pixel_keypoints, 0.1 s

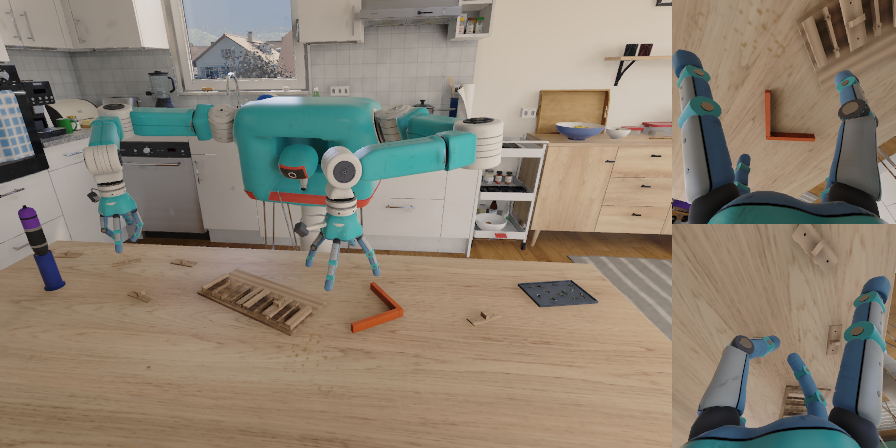R -561 38 969, 3 92 40, 94 -16 31, 17, tips 0 -15 123, 93 0 112, 0 15 123, -96 0 108. L 12 89 762, 2 92 40, -96 -10 26, 126, tips 0 73 123, 95 0 110, 0 -73 123, -94 0 110. Base. Camera 535, -2 -92 -40

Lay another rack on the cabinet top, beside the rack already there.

R279456502282522500300518503t500497500i503500497m500503500r500500500 L505483501473555500540568502t500494500i502500498m500506500r498500498
